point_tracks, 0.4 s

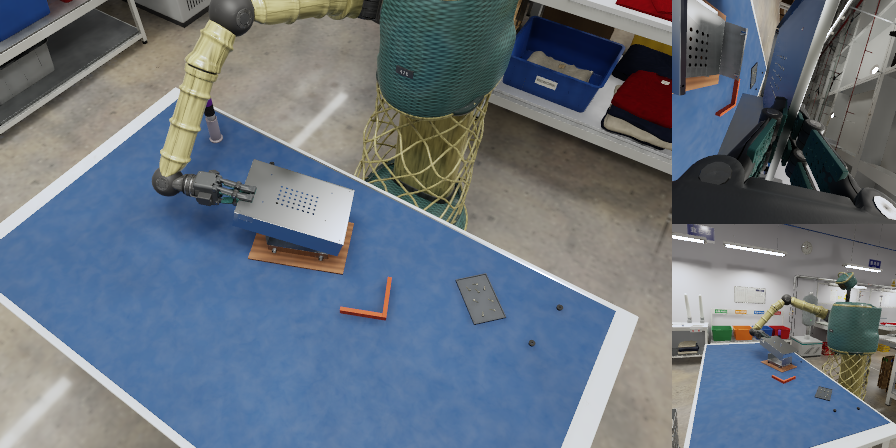R -242 -78 1472, 98 18 -5, 7 -59 -81, 6. Base. Camera 2132, -1 -59 -81
0: (205.6, 187.1, 1.478)
1: (247.9, 197.8, 1.483)
2: (247.3, 191.8, 1.461)
base: (0.000, 0.000, 0.000)

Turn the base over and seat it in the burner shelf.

0: (211.0, 202.8, 1.538)
1: (250.8, 207.8, 1.520)
2: (249.0, 203.2, 1.504)
